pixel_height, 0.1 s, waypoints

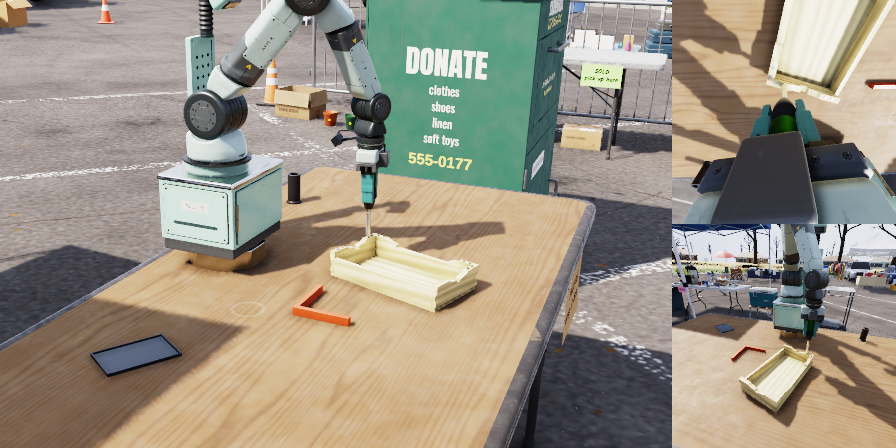R 93 598 1882, 1 100 -1, -24 0 -97, 33. Camera 770, 1 34 94, 100 -2 0

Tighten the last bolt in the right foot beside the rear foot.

R368196169501500499467
